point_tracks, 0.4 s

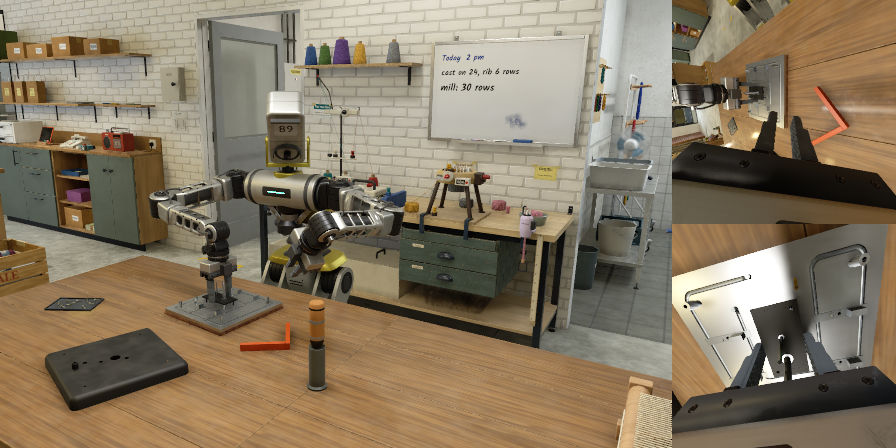R -365 226 1693, -1 97 22, 61 -17 77, 54. L -115 120 1443, -41 55 73, 40 83 -40, 20. Base. Camera 666, 0 -97 -24
0: (217.4, 258.3, 1.666)
1: (209.8, 298.2, 1.664)
2: (228.0, 291.6, 1.721)
10: (308.8, 244.4, 1.355)
11: (294.8, 273.9, 1.435)
12: (289.4, 261.2, 1.451)
base: (0.000, 0.000, 0.000)

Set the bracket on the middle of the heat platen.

0: (217.4, 258.3, 1.666)
1: (207.9, 298.9, 1.658)
2: (229.8, 291.0, 1.727)
10: (308.8, 244.3, 1.356)
11: (294.9, 273.9, 1.435)
12: (289.4, 261.1, 1.451)
